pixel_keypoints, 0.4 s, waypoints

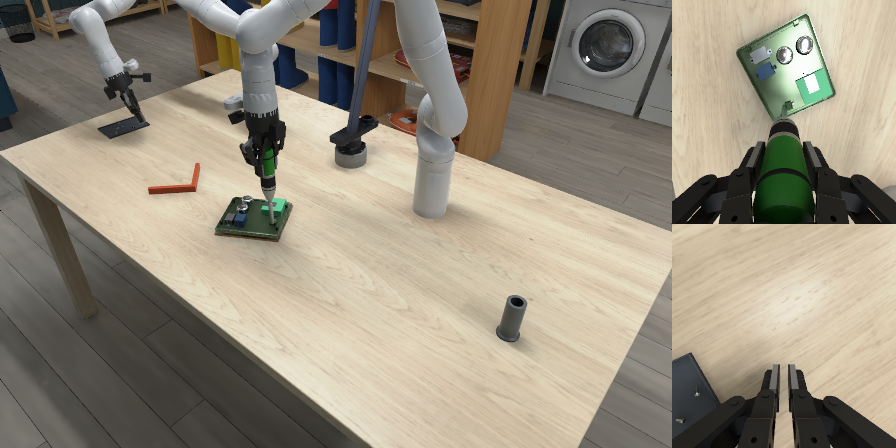R -640 -352 1681, 31 79 52, 31 44 -85, 8. L -165 -141 1224, 0 79 61, 57 -50 65, 40. Camera 831, 0 -80 -61

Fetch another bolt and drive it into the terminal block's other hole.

R267284536276332541279338541 L425339499436402496422416502
